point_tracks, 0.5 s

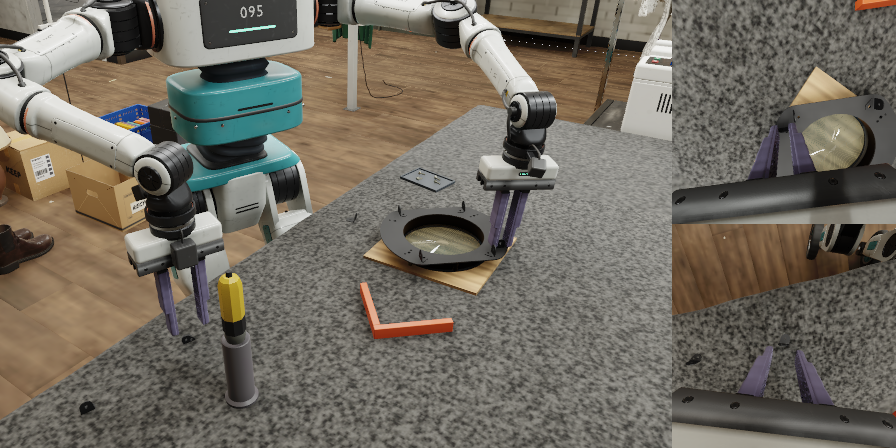R -232 150 931, 0 87 50, 83 -27 48, 38. L 313 28 1133, -6 84 54, -99 3 -15, 17. Base. Camera 1400, 0 -87 -49
0: (176.5, 254.1, 0.872)
1: (168.7, 325.4, 0.917)
2: (204.1, 312.3, 0.945)
10: (513.5, 182.2, 1.069)
11: (490.4, 238.0, 1.130)
12: (509.0, 237.4, 1.136)
base: (0.000, 0.000, 0.000)

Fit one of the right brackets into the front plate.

0: (176.6, 254.1, 0.872)
1: (168.8, 325.4, 0.917)
2: (204.2, 312.3, 0.945)
10: (513.6, 181.7, 1.068)
11: (486.8, 237.6, 1.129)
12: (512.9, 236.7, 1.137)
